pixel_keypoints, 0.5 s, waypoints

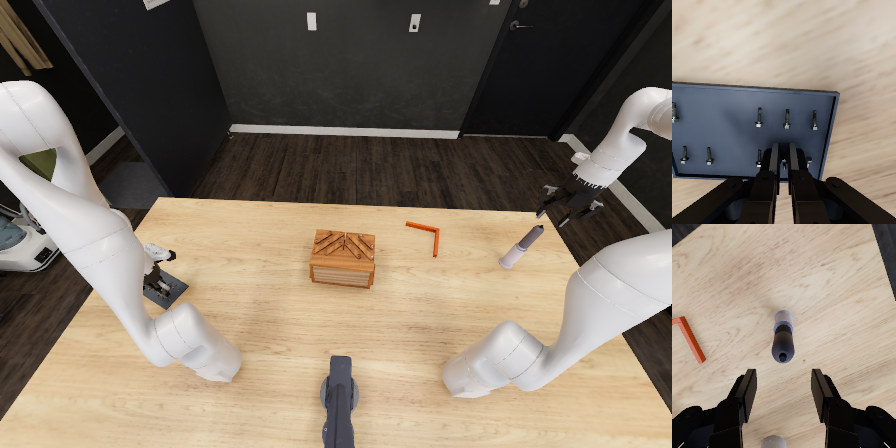R 626 -24 736, -1 64 77, 84 42 -35, 50. L -570 222 845, -2 68 73, 92 31 -26, 6. Camera 1581, 0 -64 -77

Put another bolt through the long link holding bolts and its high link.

R746439500 L307567492328599494325596491
